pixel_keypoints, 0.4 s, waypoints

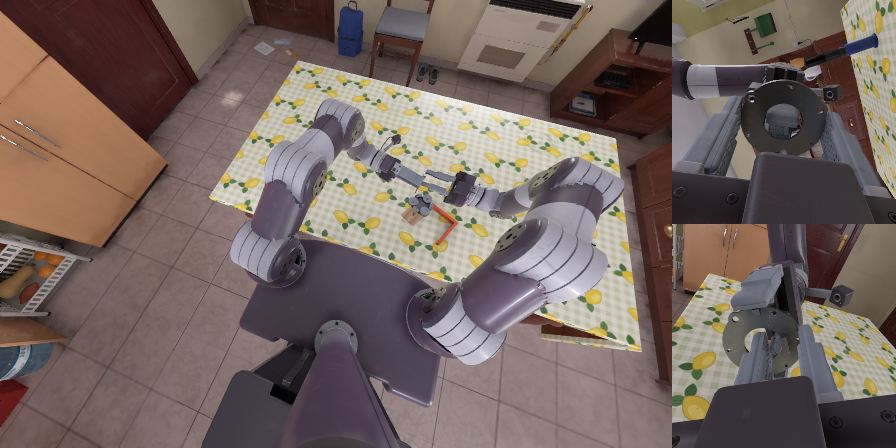R 282 -141 693, -89 -40 24, 37 -92 -17, 26. L 257 -132 702, 82 53 -22, 29 -6 95, 71. Base. Camera 874, 0 -37 -93

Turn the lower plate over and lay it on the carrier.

R629452500588435497591426503 L547409500580438493581433507
